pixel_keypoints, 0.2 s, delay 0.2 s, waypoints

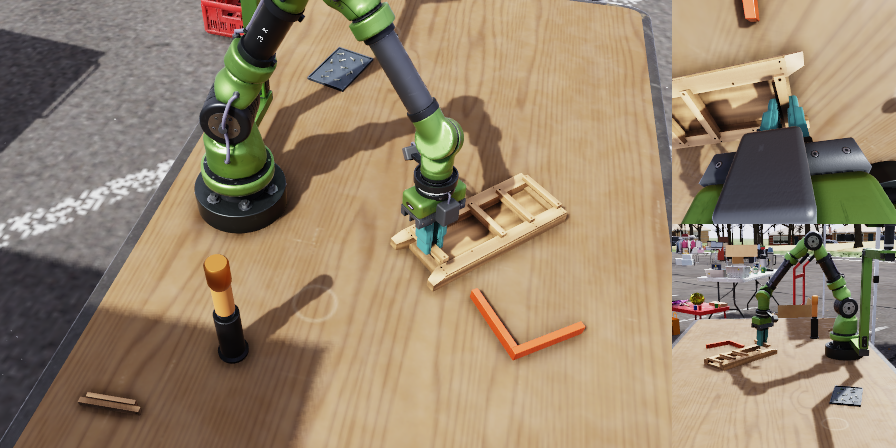R 161 31 1108, 4 72 69, -85 39 -36, 15. Camera 888, 1 -67 -74

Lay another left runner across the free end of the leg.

R597448502598522501586531503
